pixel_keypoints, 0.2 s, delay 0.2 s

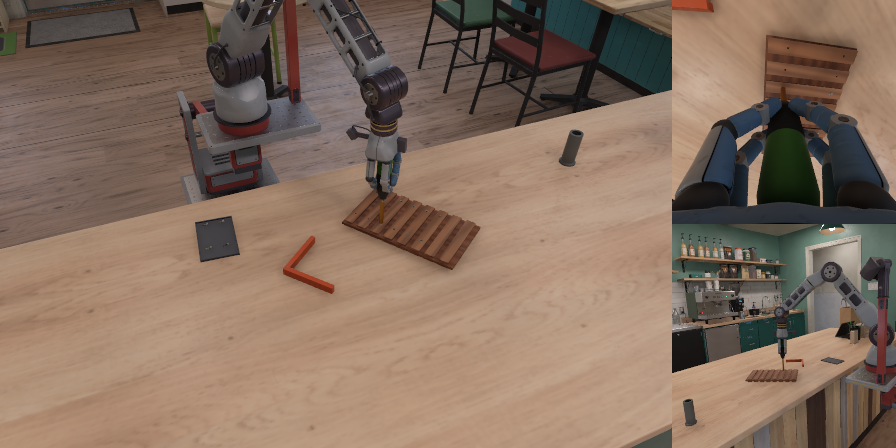R 115 -98 1293, 6 74 67, 41 -63 66, 7, tips 21 -10 145, 18 13 146, -18 13 145, -18 -12 145. Base. Camera 928, 0 -75 -66

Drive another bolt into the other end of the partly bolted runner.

R546377502544443504547436500t497511495i501478490m501480491r501522488
